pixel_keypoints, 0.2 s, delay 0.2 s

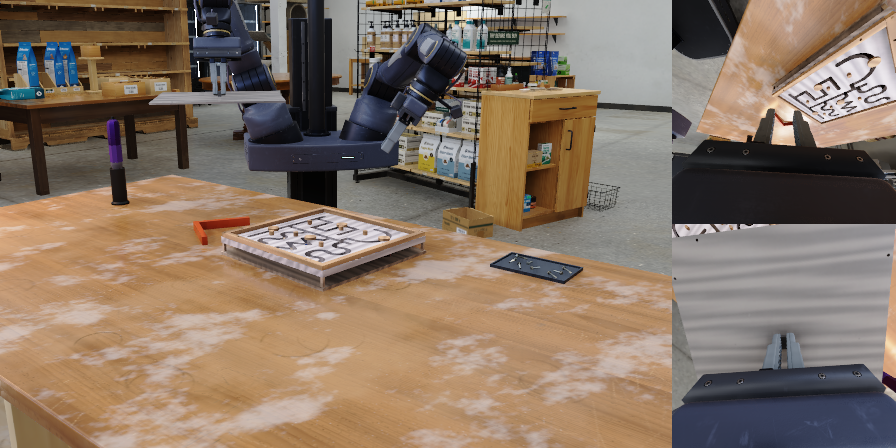R -279 -321 1567, 4 100 2, -99 4 -14, 7. L 115 -176 1465, -54 80 27, -7 27 -96, 26. Base. Camera 431, 0 -96 -27

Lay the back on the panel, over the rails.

R401224505408298505400298505 L581314500 B500500500
